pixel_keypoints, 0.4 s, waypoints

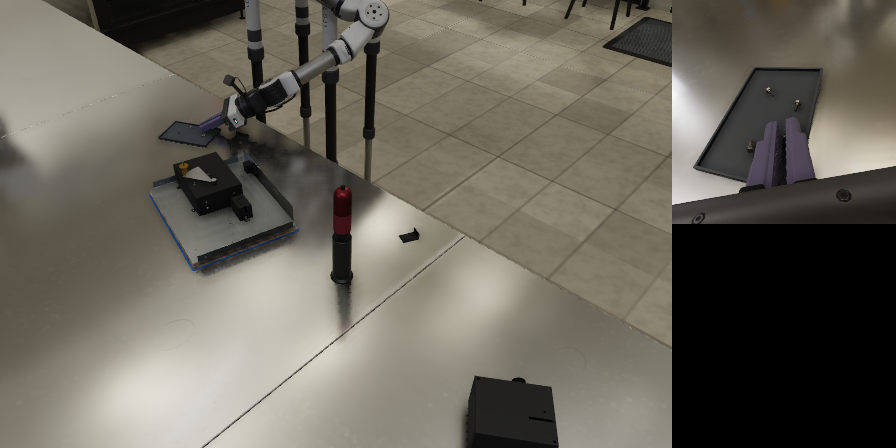R -374 -280 1638, -90 37 24, -7 -65 75, 6. Base. Camera 856, 0 -77 -64

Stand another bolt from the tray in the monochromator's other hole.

R405323496369352498369346494 B500500500
